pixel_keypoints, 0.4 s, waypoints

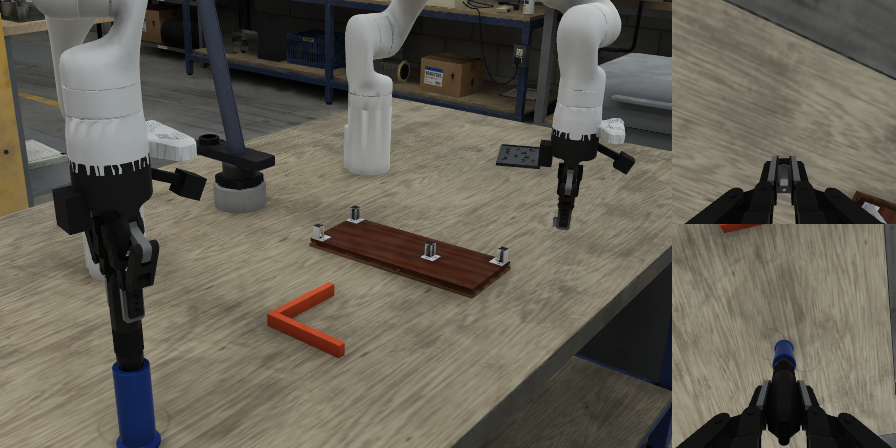R -216 69 833, 0 92 39, 62 30 -72, 28. L 385 -18 1376, -2 92 38, -29 36 -89, 12. Camera 571, 1 -92 -38

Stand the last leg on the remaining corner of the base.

R277433499285593488293603512 L736390472730498477724491470
